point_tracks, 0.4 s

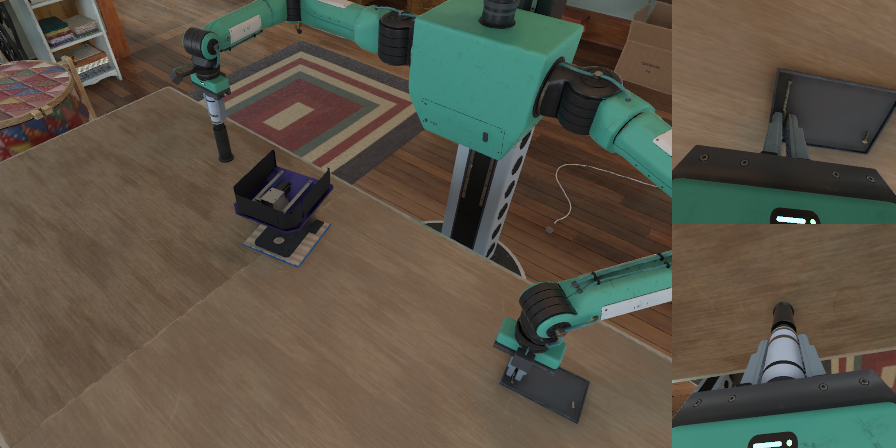R -344 -318 1362, 1 71 71, -75 -46 47, 36. L 355 291 931, 2 71 70, 84 37 -40, 6. Base. Camera 883, -2 -71 -70
0: (207.6, 74.2, 1.277)
1: (222.3, 116.3, 1.348)
2: (209.9, 109.5, 1.375)
10: (531.6, 337.2, 0.847)
11: (521.4, 373.5, 0.926)
12: (508.2, 366.9, 0.936)
base: (0.000, 0.000, 0.000)

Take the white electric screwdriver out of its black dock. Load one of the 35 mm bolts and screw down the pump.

0: (207.5, 73.9, 1.276)
1: (221.2, 115.4, 1.350)
2: (211.1, 109.8, 1.372)
10: (531.2, 336.8, 0.846)
11: (519.6, 372.4, 0.926)
12: (509.4, 367.3, 0.934)
